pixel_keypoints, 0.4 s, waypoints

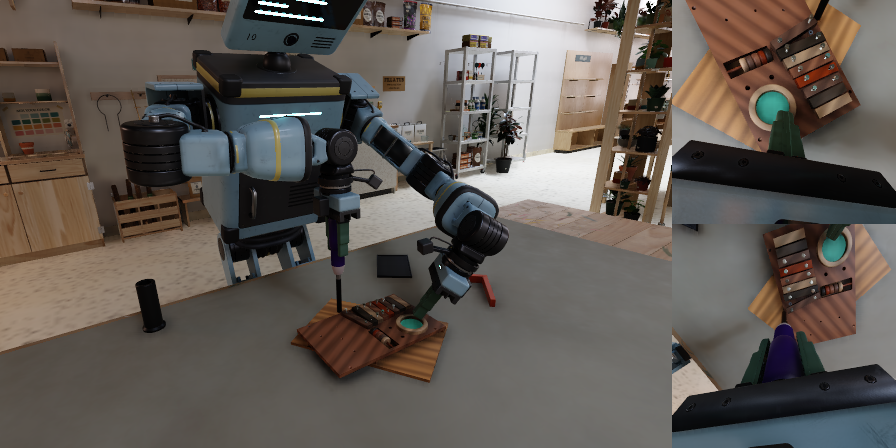R 3 48 791, 3 95 31, 49 26 -83, 34. L 176 184 791, -50 80 33, 12 -31 94, 0. Base. Camera 472, -3 -95 -31

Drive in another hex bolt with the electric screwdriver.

R499451500497529493506538507 L616569505582628510583638502 B500500500
